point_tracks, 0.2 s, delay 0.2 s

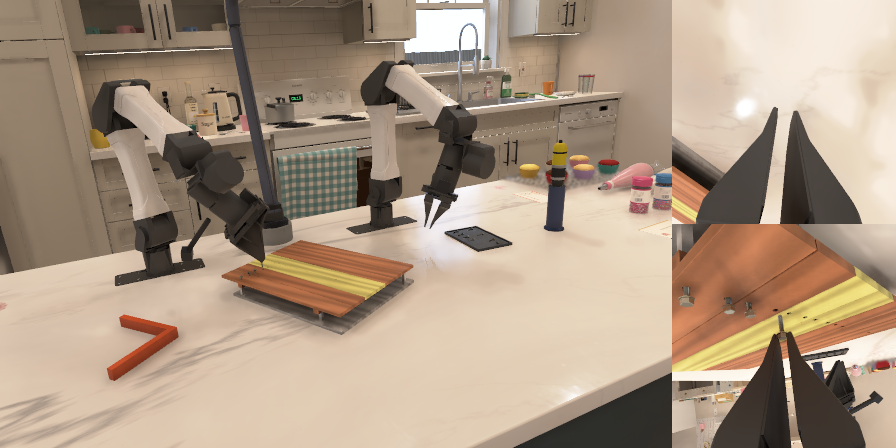R -159 67 964, 70 59 40, -28 -28 92, 6. L 229 -1 1151, -31 94 17, 93 33 -17, 10. Camera 412, -7 -95 -30
0: (211.3, 221.1, 0.916)
1: (259.0, 257.8, 0.951)
2: (257.4, 253.4, 0.976)
10: (444.6, 176.3, 1.130)
11: (433.7, 224.7, 1.149)
12: (421.9, 220.6, 1.154)

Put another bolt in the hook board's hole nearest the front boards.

0: (211.3, 221.1, 0.916)
1: (259.0, 257.6, 0.952)
2: (257.4, 253.5, 0.975)
10: (455.0, 171.6, 1.141)
11: (449.9, 220.5, 1.156)
12: (438.6, 217.5, 1.172)
